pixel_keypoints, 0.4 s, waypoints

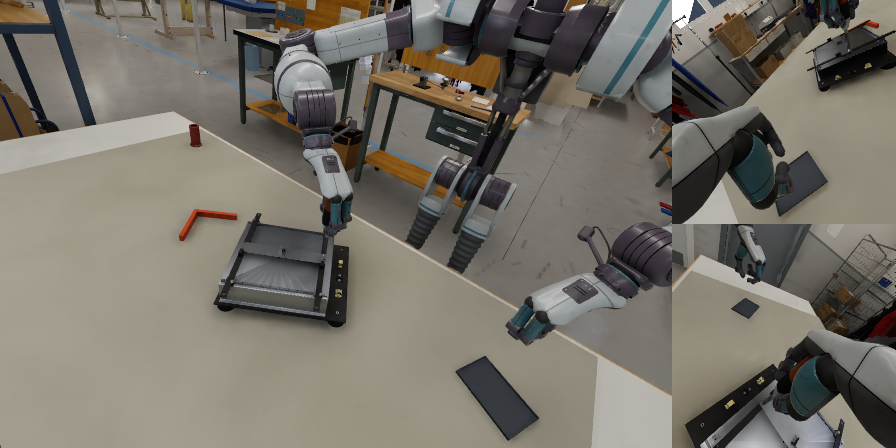R -14 -6 749, -13 78 62, 37 62 -70, 22, tips 21 35 153, 35 76 154, 9 79 154. L 377 221 631, -15 78 60, 93 -10 36, 2, tips 24 -42 133, 27 -75 135, 8 -54 93. Base. Camera 652, 15 -78 -60

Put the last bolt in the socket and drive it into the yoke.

R501428501492489494496499508t500525492i498490497m500487494 L722606500690662498684665502t500499500i500501500m500500500 B500500500
